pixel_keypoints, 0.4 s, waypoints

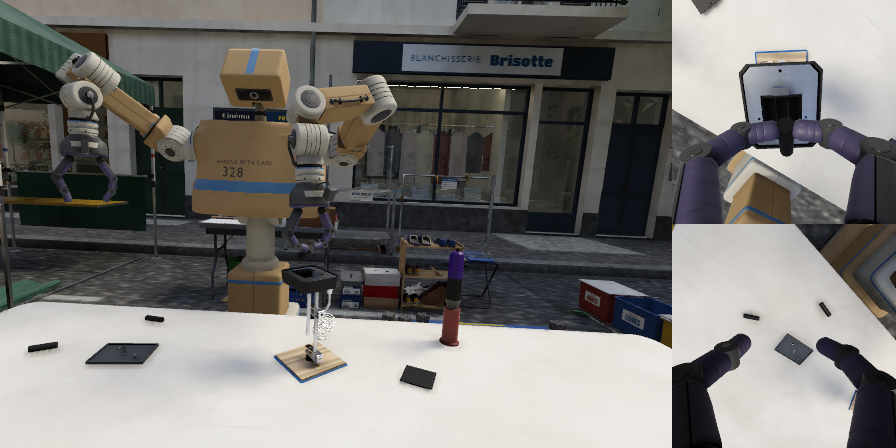R -610 -68 831, -4 99 14, 79 -5 61, 59, tips 0 -38 146, 0 37 146. L -54 60 718, 1 100 7, -80 5 -60, 9, tips 0 14 129, 0 -11 130. Base. Camera 409, 4 -99 -14

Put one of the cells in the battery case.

R250383501230457497274457503t500500500i500500500 L474460502471546505478544497t500496498i500507497 B500499500
